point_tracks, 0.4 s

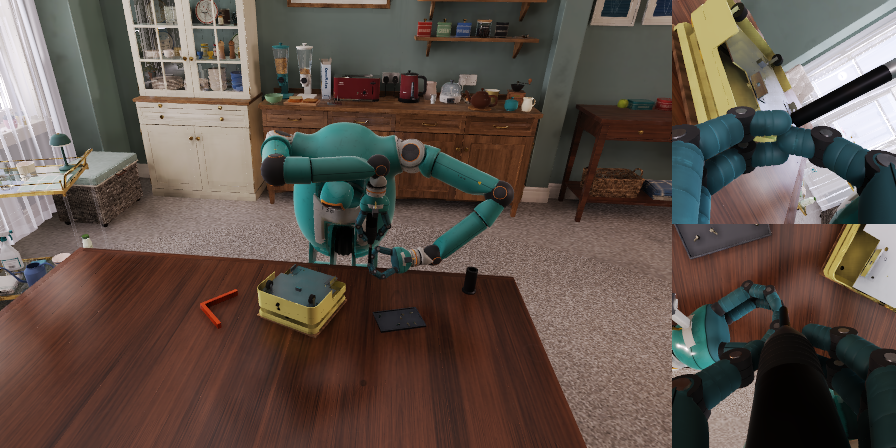R 115 37 1422, -4 88 47, -100 -4 -1, 22, tips 0 -20 146, 12 20 146, -12 19 147. L 107 136 1476, -97 12 -23, -15 -98 11, 0, tips 0 4 129, 12 -4 131, -12 -4 130. Base. Camera 922, 1 -89 -46
0: (374.0, 200.6, 1.366)
1: (377.4, 234.8, 1.422)
2: (364.2, 234.3, 1.422)
3: (0.000, -0.020, 0.146)
4: (0.012, 0.020, 0.146)
5: (-0.012, 0.019, 0.147)
10: (400.8, 258.8, 1.503)
11: (366.7, 260.8, 1.477)
12: (367.6, 266.7, 1.475)
13: (0.000, 0.004, 0.129)
14: (0.012, -0.004, 0.131)
15: (-0.012, -0.004, 0.130)
base: (0.000, 0.000, 0.000)

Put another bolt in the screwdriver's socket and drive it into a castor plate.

0: (374.0, 200.5, 1.366)
1: (375.1, 234.6, 1.422)
2: (366.5, 234.2, 1.422)
3: (0.000, 0.011, 0.130)
4: (0.012, -0.006, 0.134)
5: (-0.012, -0.006, 0.135)
10: (400.5, 261.5, 1.508)
11: (366.6, 263.5, 1.482)
12: (367.5, 269.5, 1.480)
13: (0.000, 0.003, 0.128)
14: (0.012, -0.003, 0.130)
15: (-0.012, -0.002, 0.129)
